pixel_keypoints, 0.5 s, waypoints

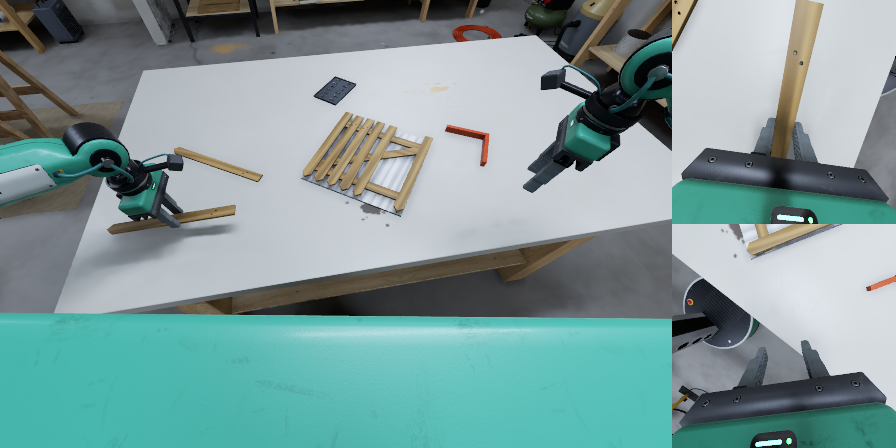R 379 -92 503, -14 52 84, 52 -68 51, 50. L -376 -17 618, 10 51 85, 12 85 -52, 26. Base. Camera 587, 0 -52 -85

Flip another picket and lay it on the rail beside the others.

R741357583663418491662403528 L299392411361453387363436394
